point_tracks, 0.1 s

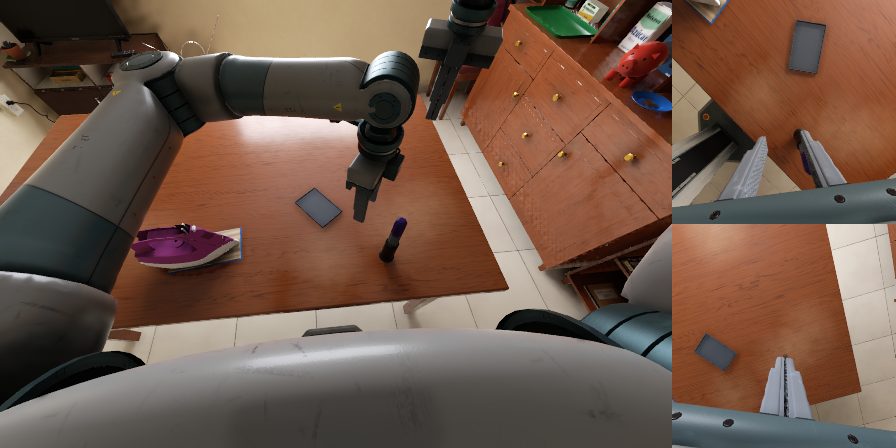R 227 -261 564, 1 50 87, 95 28 -17, 2. L 65 -40 533, -1 51 86, 47 -76 45, 52. Base. Camera 715, 0 -50 -86
0: (453.2, 55.3, 0.459)
1: (427.0, 110.7, 0.565)
2: (436.3, 112.6, 0.562)
10: (372.2, 166.8, 0.429)
11: (370.9, 193.7, 0.549)
12: (357.4, 217.1, 0.517)
base: (0.000, 0.000, 0.000)

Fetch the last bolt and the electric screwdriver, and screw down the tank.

0: (453.2, 55.4, 0.459)
1: (427.3, 110.8, 0.565)
2: (435.9, 112.6, 0.562)
10: (408.4, 168.3, 0.431)
11: (400.4, 194.6, 0.550)
12: (387.1, 217.5, 0.520)
